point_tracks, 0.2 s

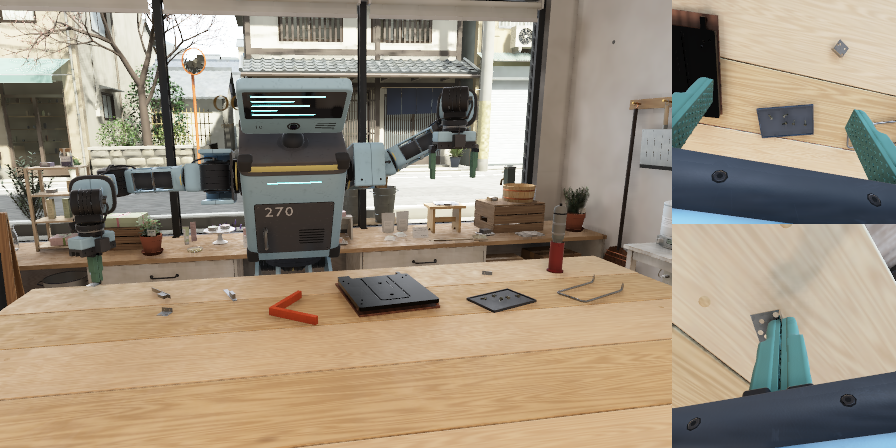R -655 146 1217, 1 98 21, 32 -20 92, 0. L 337 -144 1282, 2 98 21, 99 -5 14, 110. Base. Camera 1201, -1 -98 -21
0: (90.6, 233.8, 1.192)
1: (93.0, 277.5, 1.207)
2: (99.0, 275.2, 1.226)
10: (453.2, 130.8, 1.257)
11: (473.0, 172.5, 1.291)
12: (430.1, 174.0, 1.273)
base: (0.000, 0.000, 0.000)

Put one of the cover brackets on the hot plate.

0: (101.4, 223.5, 1.185)
1: (103.4, 267.6, 1.201)
2: (109.8, 265.5, 1.219)
10: (453.3, 130.7, 1.257)
11: (473.1, 172.4, 1.291)
12: (430.2, 173.9, 1.273)
